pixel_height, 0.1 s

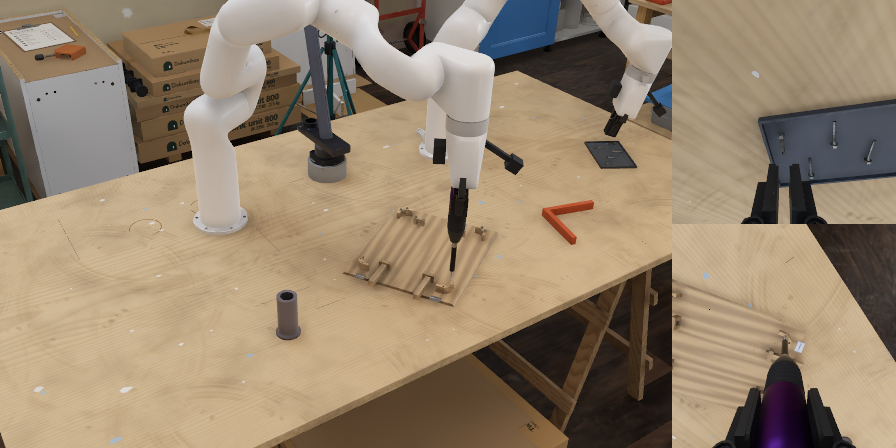R 231 757 1268, 0 100 1, -12 1 -99, 35. L 752 924 1933, -26 97 3, -13 0 -99, 8. Camera 983, 0 54 84, 100 0 0

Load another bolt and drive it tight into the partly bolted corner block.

R458201221500500500466 L611130046500486500501
